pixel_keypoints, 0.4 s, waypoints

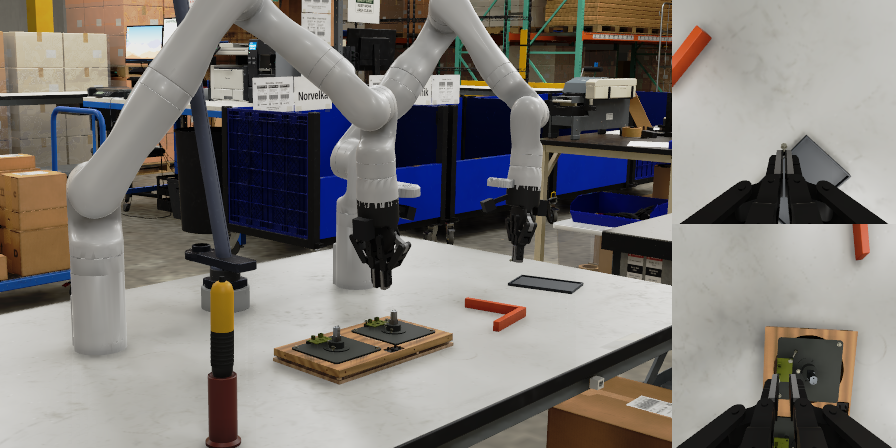R 83 93 1689, 6 95 30, 74 16 -65, 11. L 409 61 2072, -7 99 7, -21 -8 97, 2. Camera 1275, 1 -98 -18

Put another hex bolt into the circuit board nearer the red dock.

R573461502577537519591540521 L663447450652529434657530438
